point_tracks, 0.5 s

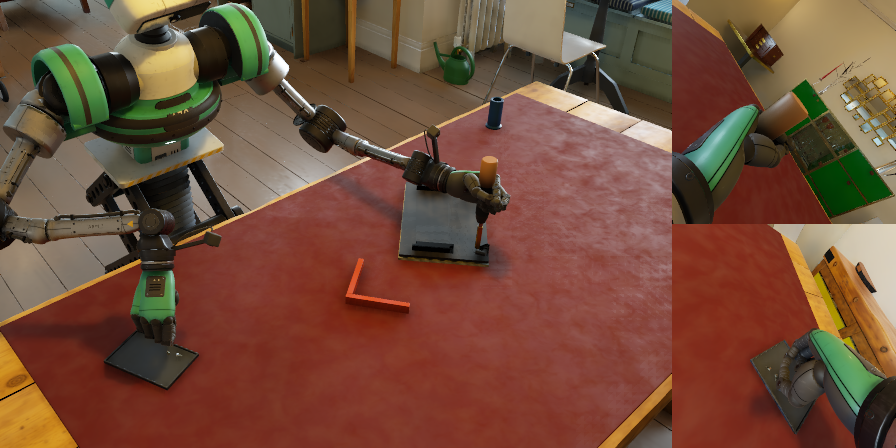R -308 216 1288, 0 82 58, 3 58 -82, 0, tips 17 41 106, 19 50 108, 6 44 64, -10 43 58, -22 41 52. L 328 -42 1404, 22 56 -80, -98 13 -18, 0, tips 14 -49 121, 22 -43 123, 5 -47 123, -9 -33 64, -21 -36 65. Base. Camera 1720, 0 -82 -58
0: (160.3, 290.0, 1.219)
1: (170.5, 335.3, 1.297)
2: (168.8, 342.9, 1.280)
3: (0.017, 0.041, 0.106)
4: (0.019, 0.050, 0.108)
5: (0.006, 0.044, 0.064)
6: (-0.010, 0.043, 0.058)
7: (-0.022, 0.041, 0.052)
10: (474.2, 172.8, 1.499)
11: (492.2, 203.1, 1.402)
12: (501.4, 201.9, 1.406)
13: (0.014, -0.049, 0.121)
14: (0.022, -0.043, 0.123)
15: (0.005, -0.047, 0.123)
16: (-0.009, -0.033, 0.064)
17: (-0.021, -0.036, 0.065)
base: (0.000, 0.000, 0.000)

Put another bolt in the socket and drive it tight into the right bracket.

0: (160.1, 290.0, 1.219)
1: (170.4, 335.2, 1.297)
2: (168.6, 342.9, 1.280)
3: (0.020, 0.055, 0.097)
4: (0.022, 0.037, 0.098)
7: (-0.021, 0.041, 0.052)
10: (474.6, 172.7, 1.498)
11: (492.6, 203.4, 1.401)
12: (501.8, 202.2, 1.404)
13: (0.008, -0.064, 0.113)
14: (0.019, -0.033, 0.118)
15: (0.005, -0.034, 0.115)
16: (-0.009, -0.037, 0.060)
17: (-0.021, -0.039, 0.059)
